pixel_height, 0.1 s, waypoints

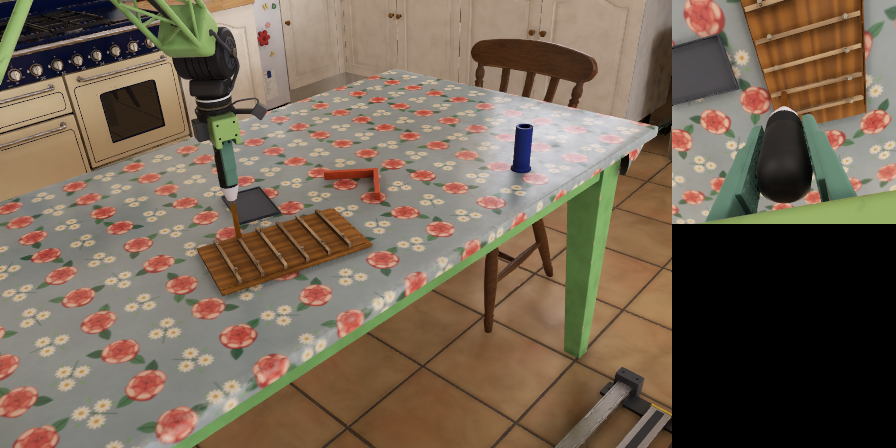R -243 483 1035, 0 100 0, 44 0 -90, 36. Base. Camera 633, -4 50 87, 100 7 0

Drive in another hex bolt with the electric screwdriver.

R229183140501500501464 B500500500
